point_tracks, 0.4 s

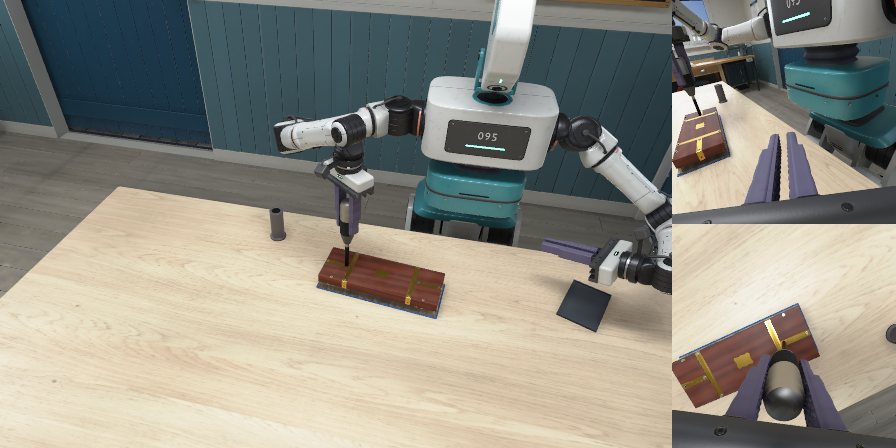R 28 2 1213, 0 78 62, -61 -49 62, 37. L 526 53 1213, -70 -23 67, 69 -45 57, 9. Base. Camera 938, 0 -78 -62
0: (347.0, 183.4, 1.139)
1: (353.8, 229.6, 1.196)
2: (339.3, 218.3, 1.231)
10: (599.6, 257.6, 1.132)
11: (550.4, 241.6, 1.221)
12: (545.2, 247.2, 1.205)
base: (0.000, 0.000, 0.000)

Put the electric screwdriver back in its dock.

0: (347.5, 171.8, 1.119)
1: (349.6, 215.6, 1.188)
2: (344.4, 211.7, 1.200)
10: (599.4, 257.7, 1.132)
11: (550.3, 241.7, 1.222)
12: (545.0, 247.3, 1.205)
